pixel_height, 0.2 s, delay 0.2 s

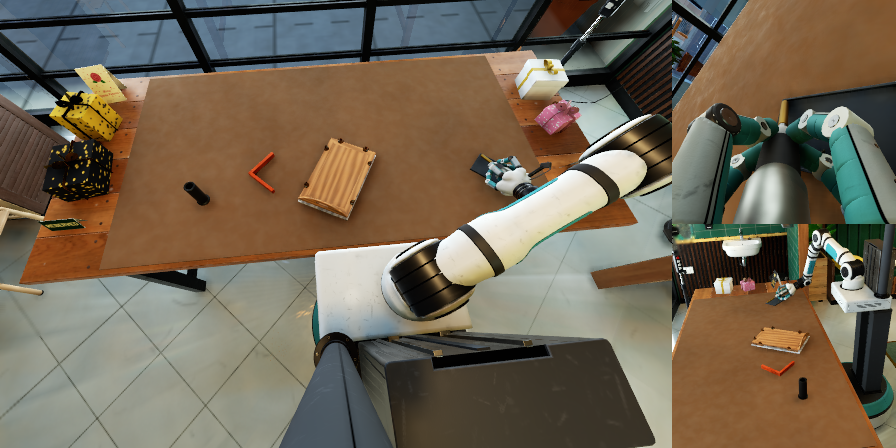R 606 779 552, -7 44 89, -15 88 -45, 20, tips 0 -22 143, 17 -6 141, 10 12 140, -10 13 141, -19 -7 143. Base. Camera 836, 0 92 38, 100 0 0

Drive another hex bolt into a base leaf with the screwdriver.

R497168061499500500485t499519489i477506484m488484485r511482486l526505482 B500500500
